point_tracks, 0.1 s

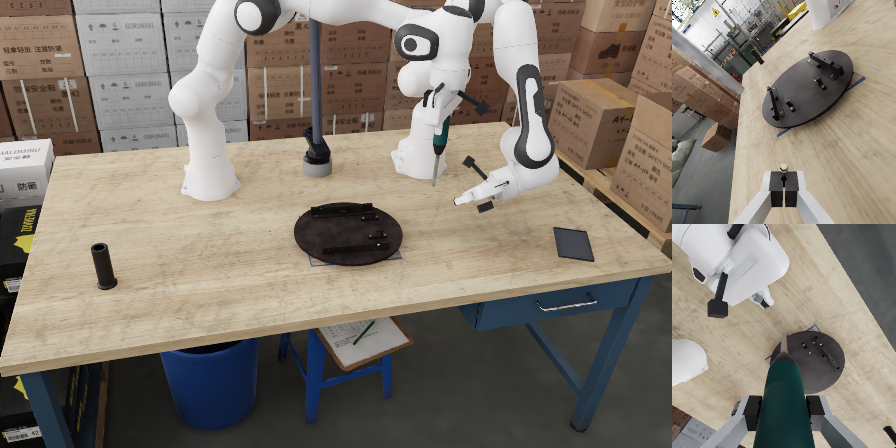R 269 -249 1481, -2 83 55, -45 48 -75, 36. L 339 -63 1618, -93 35 1, 3 4 100, 2. Camera 961, 4 -83 -56
0: (447.2, 78.7, 1.415)
1: (444.8, 120.8, 1.502)
2: (437.7, 128.6, 1.460)
10: (498.3, 184.8, 1.617)
11: (456.9, 200.5, 1.629)
12: (458.3, 199.9, 1.607)

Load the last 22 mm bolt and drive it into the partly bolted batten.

0: (447.2, 78.3, 1.415)
1: (444.2, 121.1, 1.498)
2: (438.3, 127.6, 1.463)
10: (487.0, 186.2, 1.621)
11: (445.3, 198.4, 1.622)
12: (447.6, 199.5, 1.602)
